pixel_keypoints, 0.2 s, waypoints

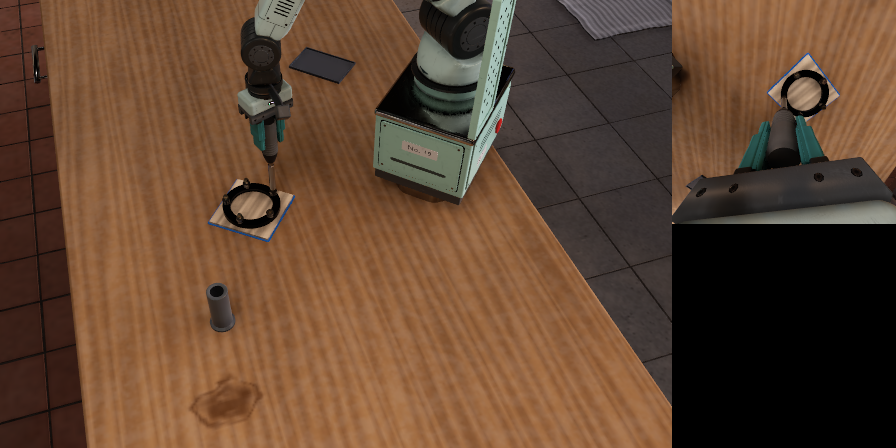R -135 -172 1469, -1 66 75, -80 45 -40, 34. Camera 1928, 0 -66 -75

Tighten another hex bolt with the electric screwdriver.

R428302502436370498428375507
